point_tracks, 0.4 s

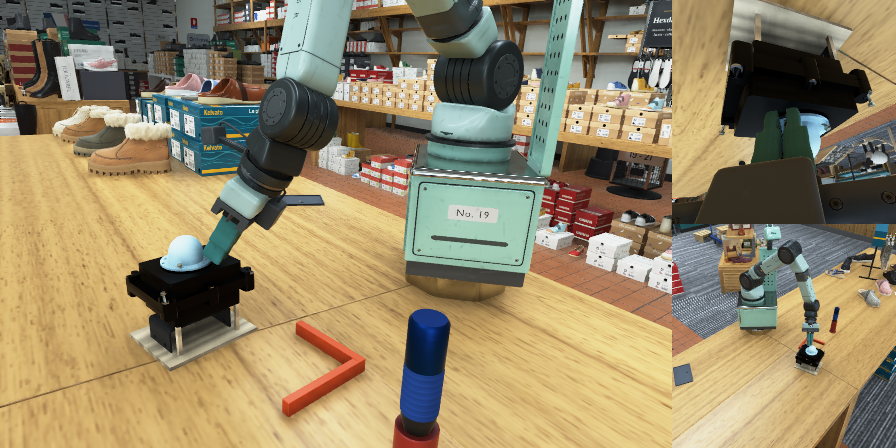R -165 36 650, -54 74 40, -23 33 -91, 6. Camera 389, 4 -95 -32
0: (257.2, 181.9, 0.602)
1: (220.7, 245.3, 0.662)
2: (212.1, 252.6, 0.638)

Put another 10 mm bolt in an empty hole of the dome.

0: (256.7, 184.7, 0.603)
1: (220.2, 247.9, 0.663)
2: (211.7, 255.0, 0.640)
